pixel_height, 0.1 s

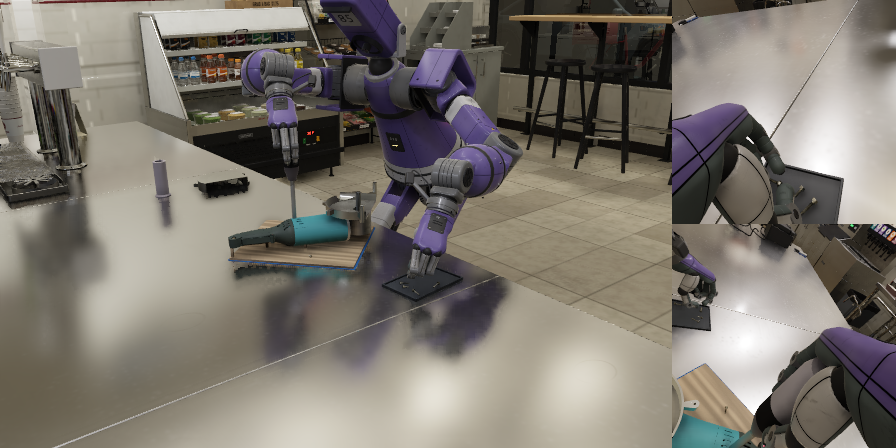R -112 346 1398, 4 100 -4, 7 -4 -100, 29, tips 15 22 124, 23 67 125, 6 67 125, -10 43 55. L 140 538 1157, -30 95 11, 18 -5 98, 4, tips 18 -33 106, 18 -61 108, 6 -43 74, -10 -40 66. Base. Camera 572, -1 34 94, 100 2 0

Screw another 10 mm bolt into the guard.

R290156227500500500485t502530490i498484495m500488495 L410274034500500500501t500500500i500500500m499500500r500500500 B500500500
